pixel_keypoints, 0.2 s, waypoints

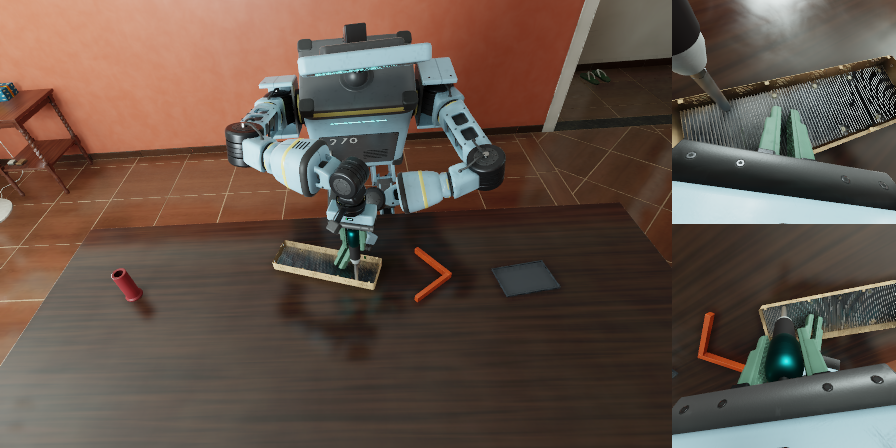R 46 49 979, 8 72 69, -96 -13 25, 34. L 14 113 1117, -45 88 16, -70 -46 55, 9. Base. Camera 887, -8 -72 -69

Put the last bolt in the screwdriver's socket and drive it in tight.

R515478503524532505510528501 L523505503499553506508563502
